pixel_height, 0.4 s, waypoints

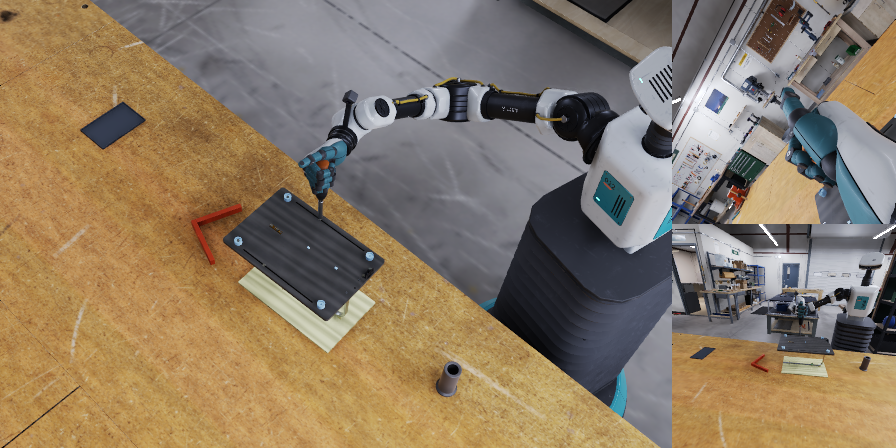R 56 1333 1038, 28 -9 -96, -96 -4 -27, 0, tips 55 100 78, 22 32 65, 5 28 62, -11 29 65, -28 37 70. Base. Camera 1703, 4 81 58, 100 -5 0

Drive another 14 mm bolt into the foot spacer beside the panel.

R331189362501500500500t500500500i500503497m500505496r500503496l500500498 B500500500
